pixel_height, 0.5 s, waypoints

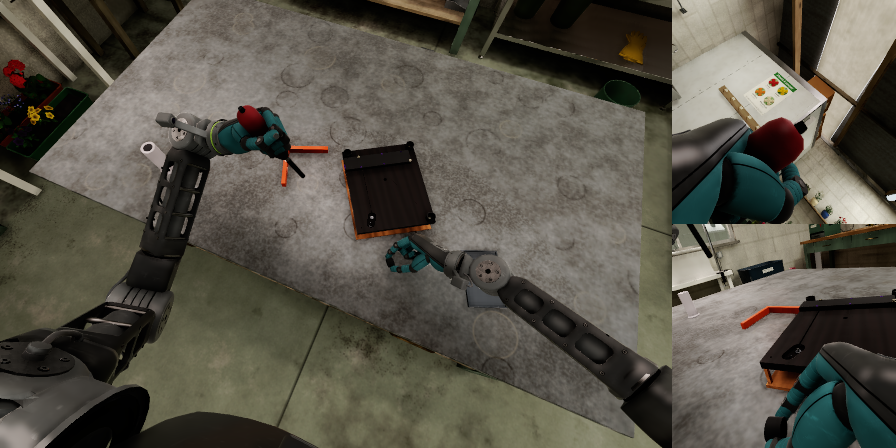R 142 690 169, -68 71 -19, -26 0 96, 9, tips 15 30 124, 17 61 126, 6 45 63, -10 43 56. L -90 370 260, 56 -17 -81, -75 31 -59, 0, tips 35 -62 103, 20 -36 70, 6 -35 69, -9 -32 64. Base. Camera 738, 0 93 36, 100 0 0

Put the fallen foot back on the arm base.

R386250100509489474491t501515496i501485495m500500500r500500500 L277153368501500500500t500499500i502490487m499492489r500490491 B500500500
